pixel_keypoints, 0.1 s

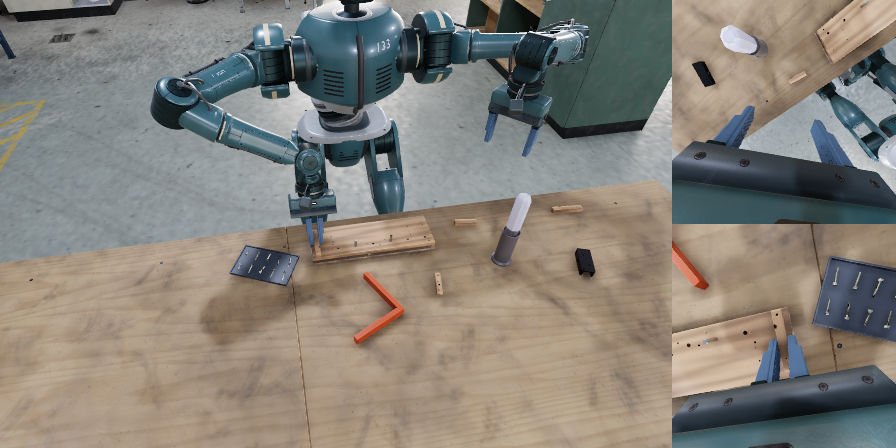R -50 36 1074, 7 89 45, -99 13 -10, 12. L 387 -183 968, 2 71 71, -76 -45 48, 80. Base. Camera 819, -2 -71 -70

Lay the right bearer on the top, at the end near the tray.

R475455501483520501476521502 L684305500 B500500500
